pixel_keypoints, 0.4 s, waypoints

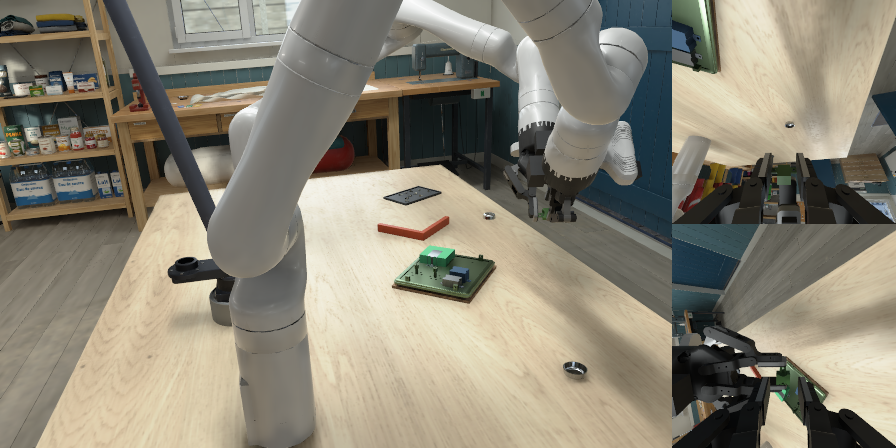R 350 -35 881, 18 41 89, -8 91 -40, 30. L 358 -30 944, -8 92 -38, 98 0 -20, 26. Camera 1265, -7 -94 -34

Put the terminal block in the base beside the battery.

R731409500715446500717488500 L706382498723472496699473494
